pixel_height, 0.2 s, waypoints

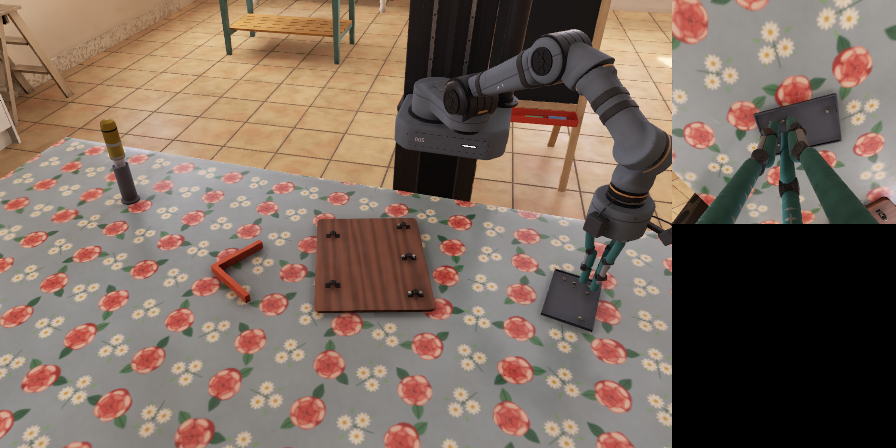R 507 720 757, 0 100 0, -2 0 -100, 15. Base. Camera 766, -1 60 80, 100 1 0

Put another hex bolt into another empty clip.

R591283038500499500501 B500500500
